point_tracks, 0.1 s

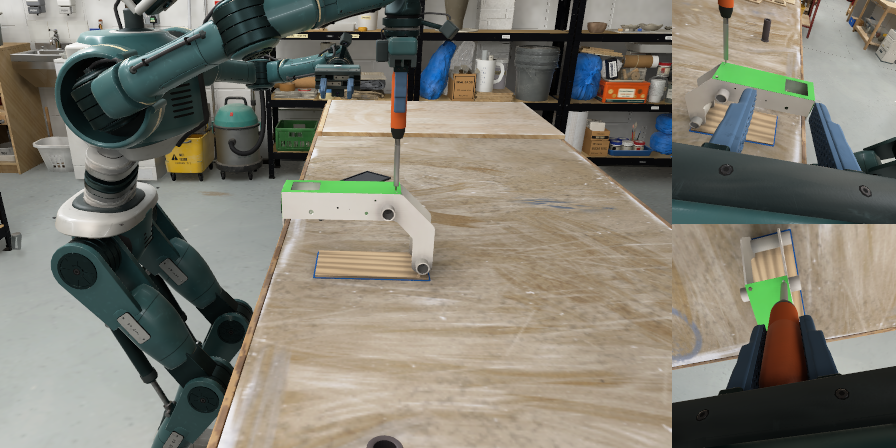R 117 -223 1058, 1 92 39, -4 39 -92, 29. L 1 -306 1329, -4 59 -80, -100 -2 4, 50. Base. Camera 560, 0 -92 -39
0: (400.7, 35.1, 1.011)
1: (397.3, 100.4, 1.081)
2: (399.0, 105.5, 1.035)
10: (337.3, 72.3, 1.425)
11: (320.5, 91.8, 1.330)
12: (350.3, 92.1, 1.328)
base: (0.000, 0.000, 0.000)

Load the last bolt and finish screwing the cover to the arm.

0: (402.0, 36.1, 1.012)
1: (399.1, 102.8, 1.068)
2: (399.9, 104.9, 1.049)
10: (337.2, 72.3, 1.425)
11: (320.3, 91.7, 1.330)
12: (350.1, 92.0, 1.327)
